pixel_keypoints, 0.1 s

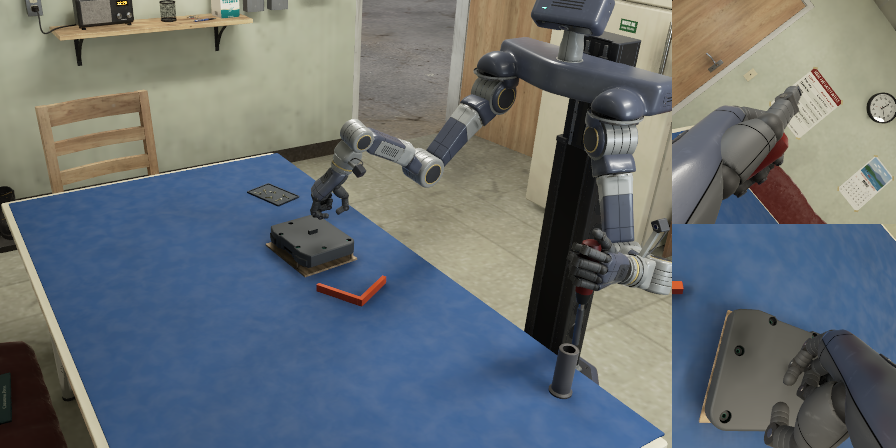R -8 -20 1892, 21 78 59, -95 30 -6, 9, tips 18 30 106, 18 64 108, 7 43 74, -10 40 66, -21 39 59. L 432 43 1345, -93 -34 16, 24 -20 95, 0, tips 68 -94 79, 23 -54 93, 5 -44 86, -11 -39 76, -29 -47 77. Base. Camera 1728, 2 -89 -45

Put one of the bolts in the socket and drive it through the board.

R486433500502484500490491500t500500500i500500500m500500500r500500500l499500500 L790550491726516493727520489t496498501i499502497m500501494r500500496l500500499 B500500500
